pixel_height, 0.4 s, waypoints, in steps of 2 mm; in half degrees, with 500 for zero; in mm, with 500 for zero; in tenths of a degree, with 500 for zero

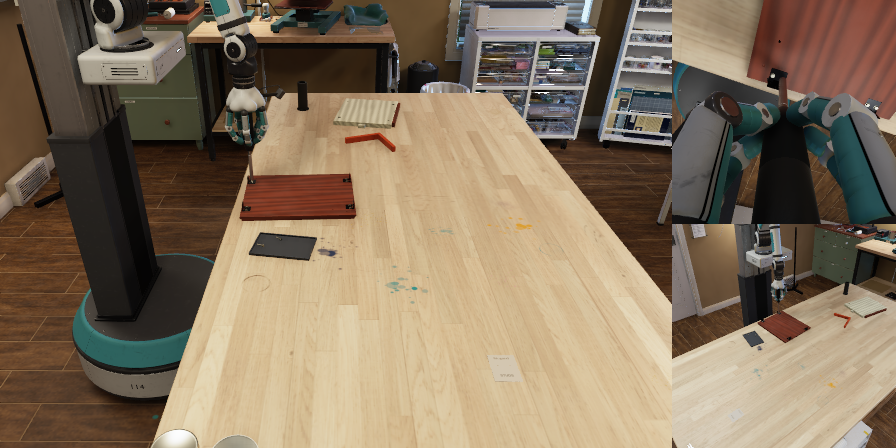R -246 592 1452, 1 100 -1, -55 0 -83, 26, tips 0 -19 146, 18 -7 145, 14 16 146, -13 19 146, -20 -6 146. Base. Camera 1505, 0 52 86, 100 0 0

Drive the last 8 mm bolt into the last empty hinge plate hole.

R248139455500500500485t501524485i466513471m474471471r522470473l536511472 B500500500
